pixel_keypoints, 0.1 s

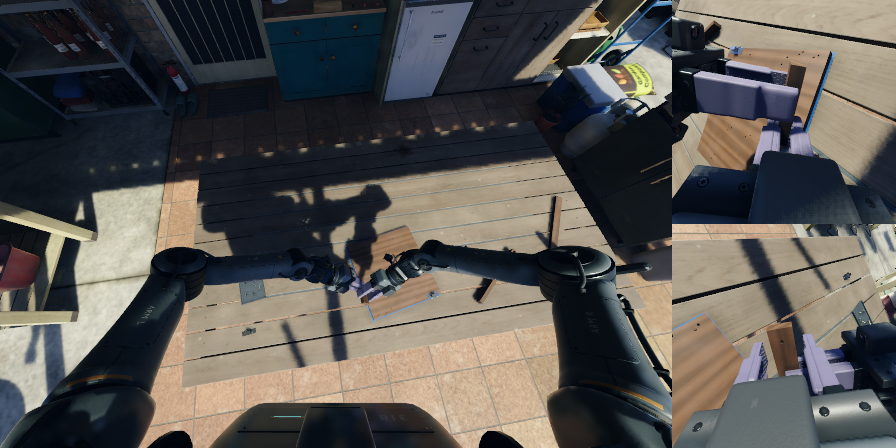R 105 254 800, -66 61 44, -74 -40 -54, 44. L 87 229 828, 74 40 54, -66 61 45, 13. Base. Head 0 69. Camera 944, 0 -36 -93

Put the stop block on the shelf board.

R554579500530605487526603514 L499578500520593497525589503 B500500500
